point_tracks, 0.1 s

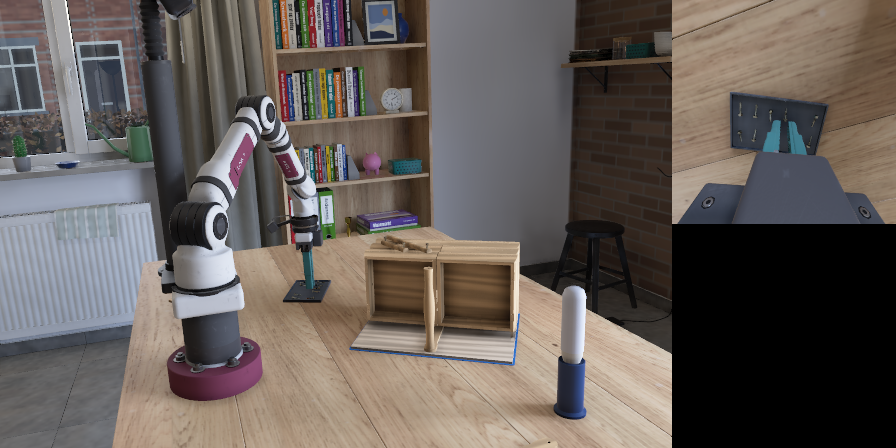R -66 149 1504, 8 97 23, -12 24 -96, 10. Camera 523, -6 -97 -23
0: (304.8, 236.0, 1.476)
1: (310.0, 279.8, 1.518)
2: (308.0, 283.7, 1.489)

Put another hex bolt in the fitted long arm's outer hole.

0: (305.3, 240.0, 1.477)
1: (310.5, 283.6, 1.519)
2: (308.5, 287.7, 1.490)
